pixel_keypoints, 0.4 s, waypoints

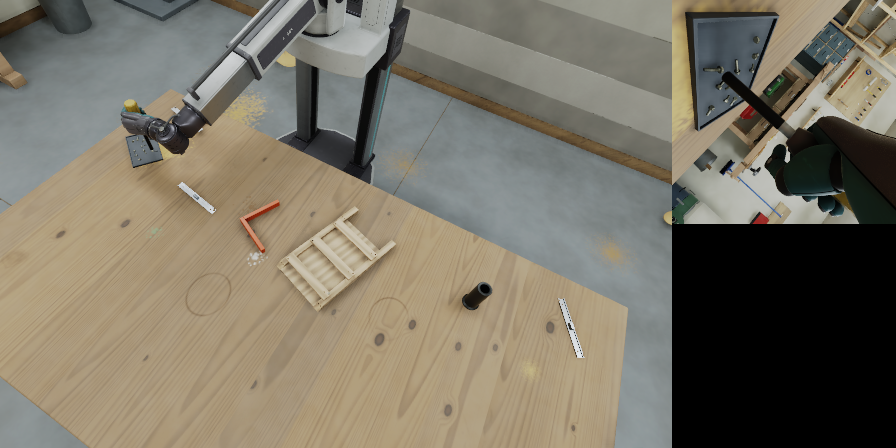R -627 -360 1147, -27 -78 57, -96 27 -9, 0, tips 36 65 101, 19 31 74, 5 28 74, -8 26 68, -20 27 68. Base. Camera 943, 7 -54 -84

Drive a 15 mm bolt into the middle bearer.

R302366501308330501302333501t498503499i500500496m500500500r499502488l503501484
